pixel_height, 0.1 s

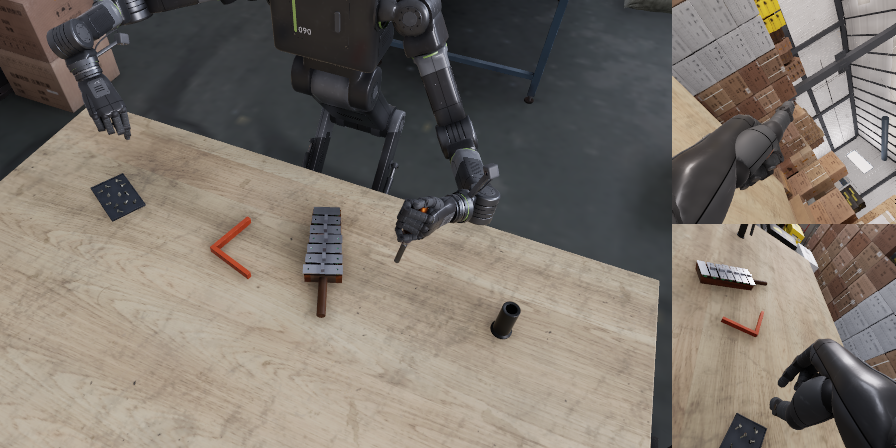R -495 835 969, 1 100 0, 60 -1 -80, 6, tips 15 31 124, 15 62 126, 6 44 74, -10 40 66, -21 39 59. L 115 773 698, -94 -24 22, 20 12 97, 0, tips 65 -95 79, 22 -39 73, 5 -35 68, -11 -35 68, -30 -50 76. Base. Camera 1083, 1 77 64, 100 -1 0

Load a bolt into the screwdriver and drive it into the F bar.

R124130249500500500499t500500500i500500500m500500500r500500499l500500500 L392199310500500500500t499499500i500500496m500498496r500498497l500500499 B500496500
